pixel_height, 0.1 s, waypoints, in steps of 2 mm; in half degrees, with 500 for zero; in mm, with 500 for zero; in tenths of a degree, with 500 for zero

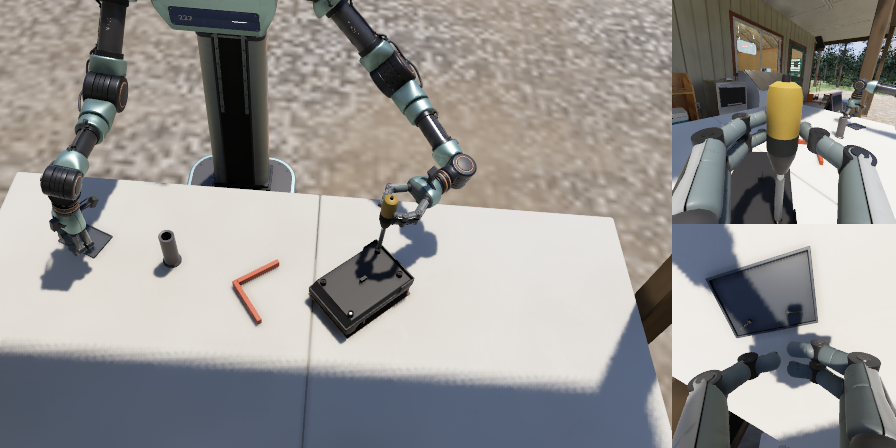R -569 1358 883, -14 99 -8, 80 7 -59, 5, tips 0 -12 129, 12 11 131, -12 10 130. L 213 1164 892, -79 -6 -61, -61 -1 79, 30, tips 0 23 144, 12 -24 146, -12 -24 146. Base. Camera 2164, 6 81 59, 100 -7 0

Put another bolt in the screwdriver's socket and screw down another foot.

R072245403500500500499t500500500i500500500m500501500 L389210499500500500485t500477490i500519494m500519494 B500500500
